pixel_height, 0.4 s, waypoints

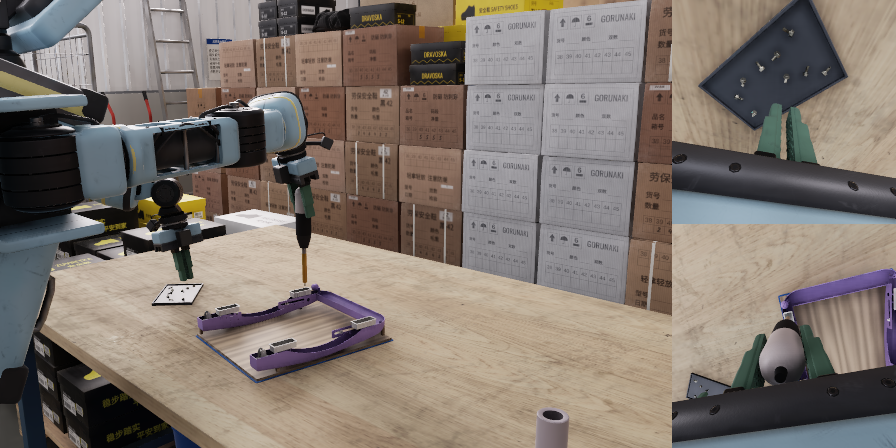R -77 279 1399, 17 98 12, 57 1 -82, 35. L -381 462 1529, 17 98 -8, 74 -7 67, 8. Base. Camera 514, 0 22 98, 100 2 0

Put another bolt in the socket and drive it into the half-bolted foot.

R303209237500500500465 L183280035495489506501 B500500500
